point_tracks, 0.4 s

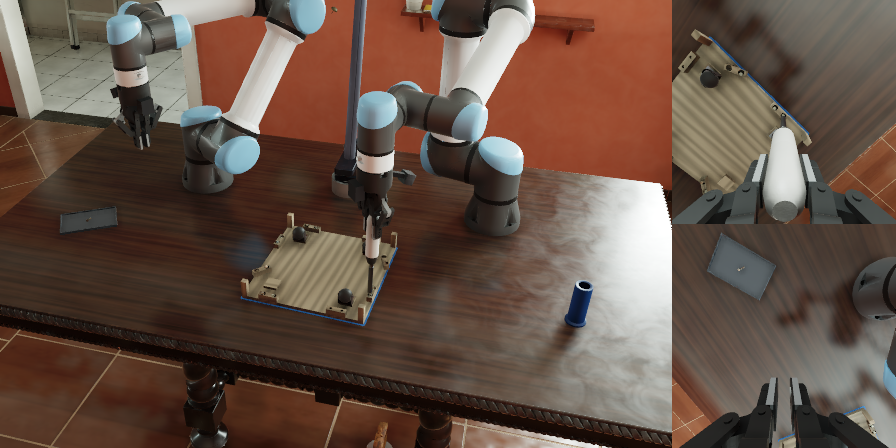R -481 -212 1734, -1 83 56, 70 -39 59, 11. L 80 2 1519, 0 83 56, 45 50 -74, 30. Camera 1075, 1 -83 -56
0: (133.4, 91.9, 1.667)
1: (135.4, 139.3, 1.725)
2: (146.3, 135.2, 1.743)
10: (373.5, 176.3, 1.451)
11: (377.5, 229.8, 1.500)
12: (366.2, 218.3, 1.537)

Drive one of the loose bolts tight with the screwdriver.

0: (133.4, 91.9, 1.667)
1: (135.4, 139.2, 1.725)
2: (146.3, 135.2, 1.743)
10: (375.0, 178.1, 1.453)
11: (377.5, 230.3, 1.507)
12: (368.5, 220.9, 1.536)
